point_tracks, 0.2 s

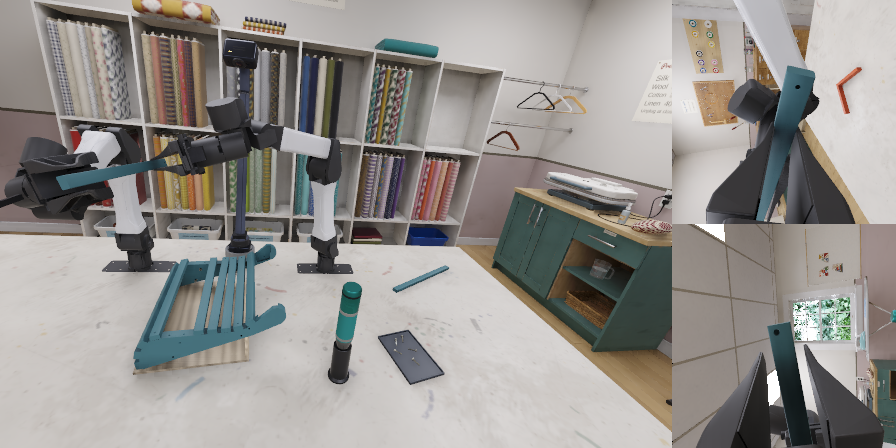R -391 -65 448, 94 -12 -31, 21 93 29, 36. L -392 -132 664, -94 28 -19, 21 93 30, 18. Camera 556, 11 -92 -37
0: (20.9, 191.5, 0.484)
1: (62.7, 160.8, 0.440)
2: (80.2, 197.5, 0.456)
10: (212.4, 150.2, 0.686)
11: (160.1, 171.4, 0.669)
12: (153.4, 154.3, 0.658)

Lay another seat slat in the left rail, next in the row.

0: (20.9, 191.4, 0.484)
1: (61.4, 157.8, 0.439)
2: (81.4, 199.8, 0.457)
10: (212.1, 150.5, 0.686)
11: (159.0, 169.6, 0.668)
12: (154.0, 157.0, 0.659)
